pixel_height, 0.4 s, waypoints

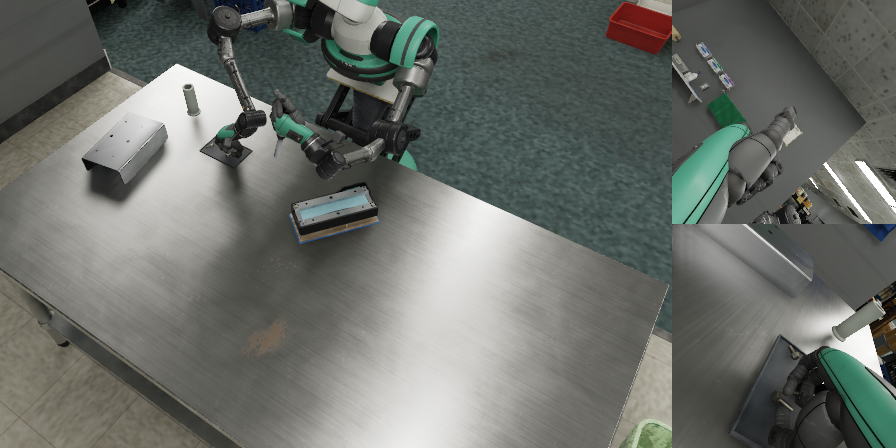R -352 1343 1396, -2 100 2, -84 -3 55, 5, tips 17 33 106, 18 62 108, 7 43 74, -10 40 66, -21 39 59. L -134 956 1222, -14 -35 93, 90 34 27, 0, tips 66 -95 79, 22 -41 73, 5 -39 72, -11 -36 70, -29 -42 72. Base. Camera 1349, 0 77 63, 100 1 0

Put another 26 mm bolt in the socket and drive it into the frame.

R230154003500499501499t500500500i500499500m500500500r500500500l500500500 L285091394499500500500t497499500i501499498m500499495r500498495l500499499 B500500500
